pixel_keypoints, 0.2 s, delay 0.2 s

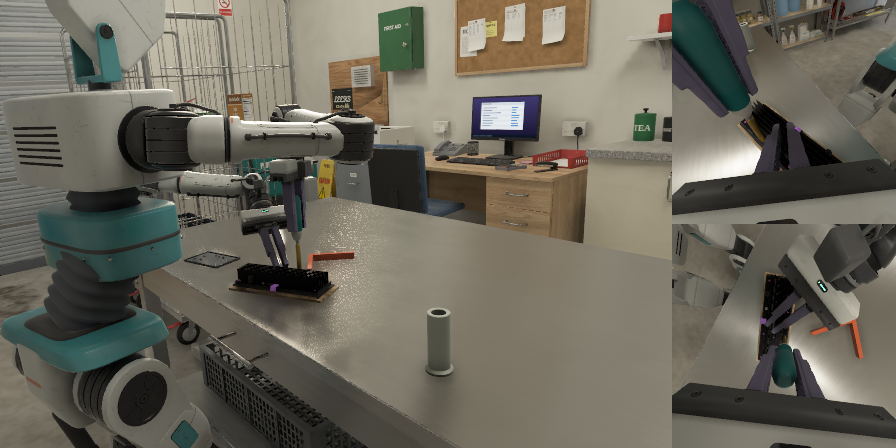R -97 2 1272, 6 97 24, 44 -25 86, 30. L -138 99 1286, 34 78 -53, -92 15 -36, 12. Base. Camera 472, -6 -97 -25

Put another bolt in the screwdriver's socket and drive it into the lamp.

R457428500459502510462498490 L431503500438561501450558501 B500500500
